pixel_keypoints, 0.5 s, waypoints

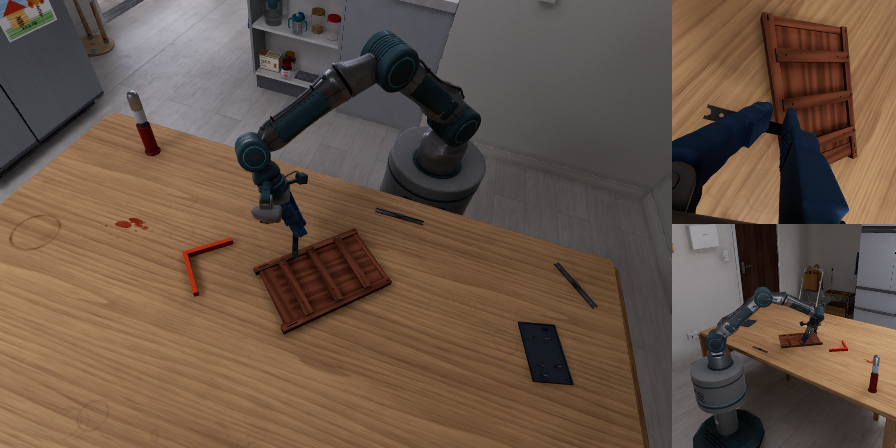R -95 18 1000, 38 73 57, 8 58 -81, 16. Base. Camera 887, 9 -61 -79

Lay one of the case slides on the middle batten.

R463513447486546461491556469
